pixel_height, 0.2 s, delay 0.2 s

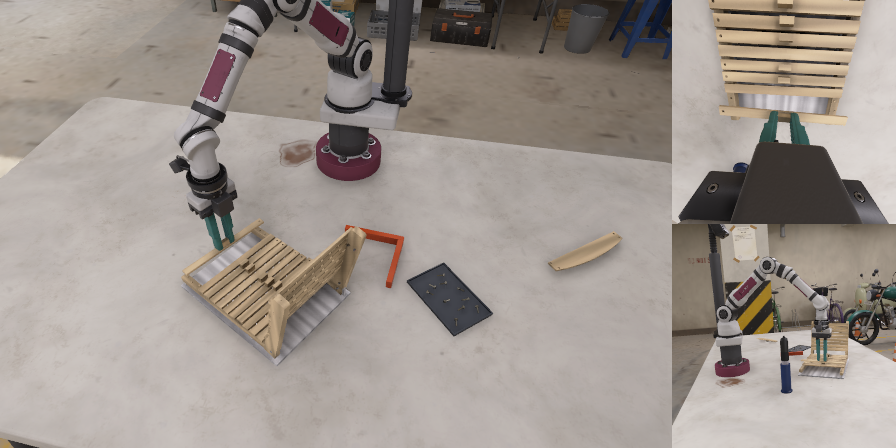R -228 685 649, 0 100 1, -68 1 -73, 17. Camera 765, 0 70 71, 100 1 0

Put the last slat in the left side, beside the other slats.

R230249057500495499497
